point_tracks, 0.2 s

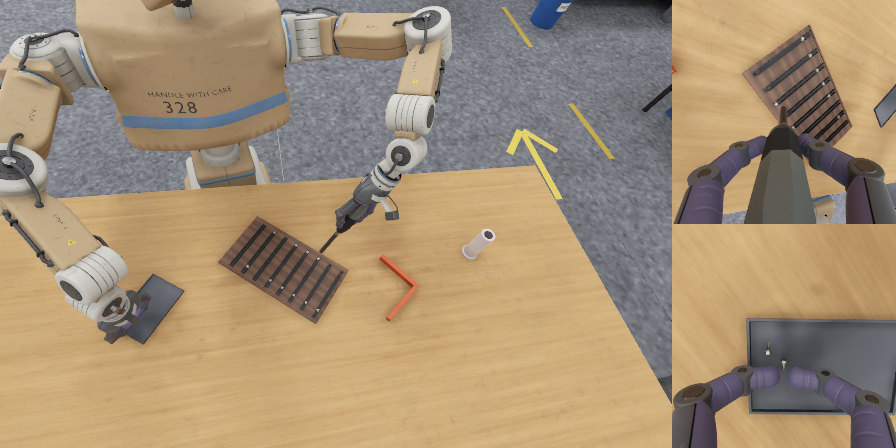R -478 229 802, -24 43 87, 46 -74 49, 6, tips 0 -12 130, 0 11 130. L 25 -4 817, -49 59 64, -74 12 -66, 23, tips 0 19 145, 0 -21 146. Base. Camera 1637, 12 -49 -86
0: (117.2, 309.1, 0.697)
1: (129.6, 324.2, 0.795)
2: (137.7, 314.7, 0.808)
3: (0.000, -0.012, 0.130)
4: (0.000, 0.011, 0.130)
10: (373.1, 188.8, 0.740)
11: (339.0, 222.3, 0.803)
12: (351.7, 220.3, 0.832)
13: (0.000, 0.019, 0.145)
14: (0.000, -0.021, 0.146)
base: (0.000, 0.000, 0.000)

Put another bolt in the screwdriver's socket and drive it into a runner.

0: (118.6, 309.3, 0.702)
1: (130.8, 324.2, 0.801)
2: (138.8, 314.7, 0.813)
10: (373.3, 188.6, 0.739)
11: (341.3, 221.8, 0.808)
12: (349.7, 220.5, 0.826)
13: (0.000, -0.003, 0.136)
14: (0.000, 0.013, 0.130)
